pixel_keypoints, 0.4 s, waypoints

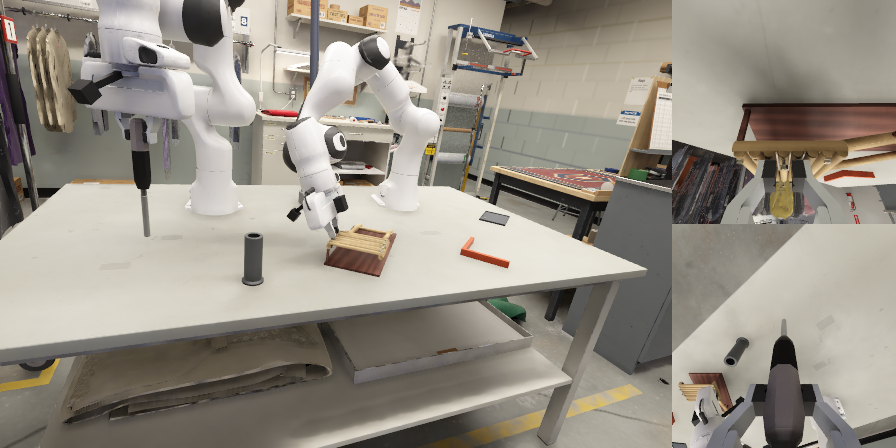R -338 -154 625, -10 94 34, -95 -18 24, 27. L -6 17 932, 30 93 21, 29 -30 91, 13. Camera 406, 10 -94 -33

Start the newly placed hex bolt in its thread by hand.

R298251500309365505299363494 L503440478500504496497510496
